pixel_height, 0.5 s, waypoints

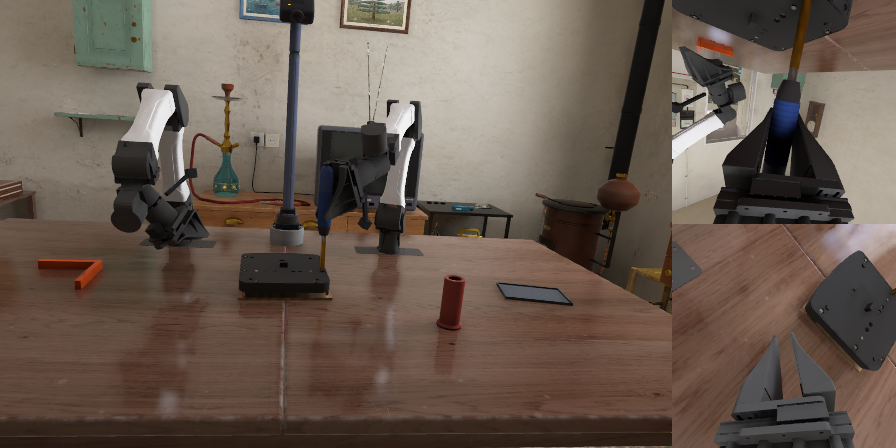R -296 299 1067, 55 75 37, 81 -38 -44, 18. L -10 219 996, -72 38 -58, 63 -2 -78, 30. Camera 386, 2 23 97, 100 -7 0

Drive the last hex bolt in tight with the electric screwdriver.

R201233088500500500500 L324214167501546501490
